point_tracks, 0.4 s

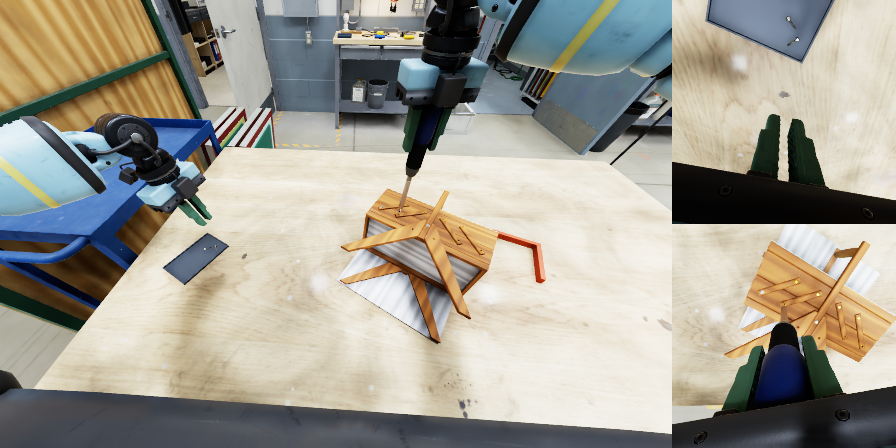R 150 -145 402, 0 67 74, 99 -9 8, 34. L -318 -14 536, 20 67 72, 35 -73 58, 10. Base. Head 3 48. Camera 545, 0 -67 -74
0: (443.1, 61.1, 0.312)
1: (404.4, 142.7, 0.399)
2: (433.4, 141.0, 0.404)
10: (164.5, 176.1, 0.450)
11: (206.3, 212.6, 0.545)
12: (197.7, 221.5, 0.527)
base: (0.000, 0.000, 0.000)
head: (0.055, 0.835)

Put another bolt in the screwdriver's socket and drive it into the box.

0: (443.3, 60.6, 0.312)
1: (407.1, 142.3, 0.399)
2: (431.0, 140.9, 0.403)
10: (168.2, 184.1, 0.478)
11: (201.2, 217.7, 0.577)
12: (197.2, 226.3, 0.557)
